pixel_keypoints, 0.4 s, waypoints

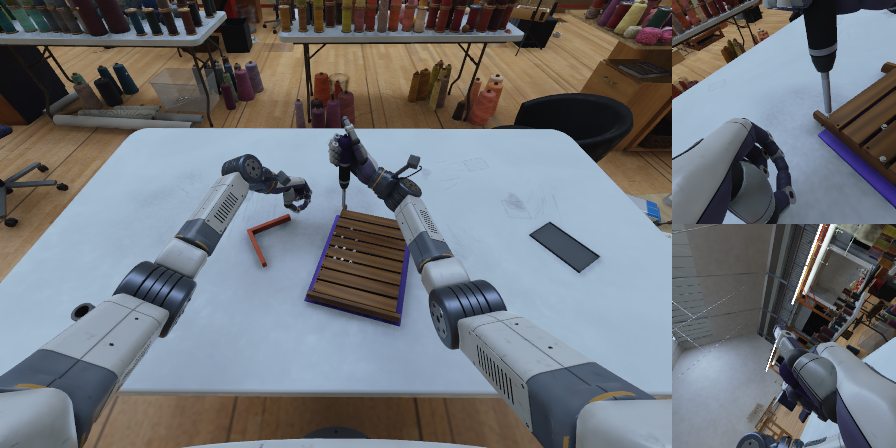R -28 -177 662, -94 -5 -34, -13 -88 46, 0, tips 65 97 78, 21 42 83, 5 41 79, -12 39 75, -29 45 71. L -92 -43 818, 30 74 60, -50 66 -56, 0, tips 18 -41 106, 20 -52 107, 7 -45 62, -10 -43 56, -22 -42 51. Base. Head 0 49. Camera 647, 0 -65 -76

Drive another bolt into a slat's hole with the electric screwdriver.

R533397502488391502487382502t499499502i500499496m500501494r501501494l500500498 L451424500t501495497i500505498m500500500r500500500l500500500 B500500500 E501500
